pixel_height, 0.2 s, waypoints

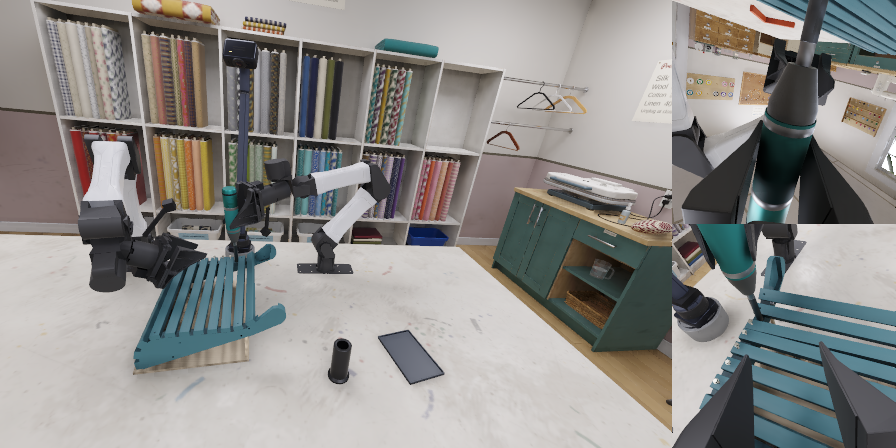R -313 383 685, 67 50 55, 66 -5 -75, 62. L -260 343 779, -70 18 -69, 71 2 -71, 37. Camera 556, 4 37 93, 99 -11 0

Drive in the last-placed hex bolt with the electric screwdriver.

R197249173500500501500 L229222215500500501490
